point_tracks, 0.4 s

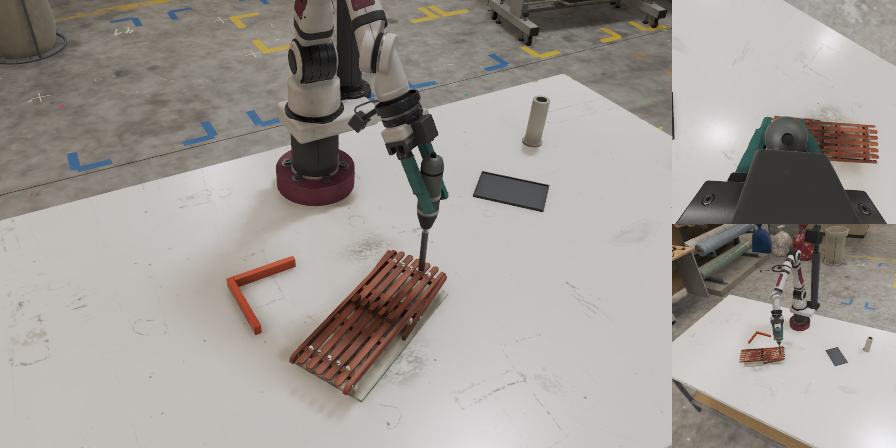R 155 -40 1027, 38 86 33, -59 50 -63, 36. Camera 827, 0 -78 -63
0: (406.9, 129.0, 0.988)
1: (441.6, 189.7, 1.045)
2: (424.3, 206.5, 1.009)

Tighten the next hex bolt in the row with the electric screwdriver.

0: (407.5, 126.3, 0.985)
1: (440.1, 189.0, 1.039)
2: (425.9, 202.8, 1.010)
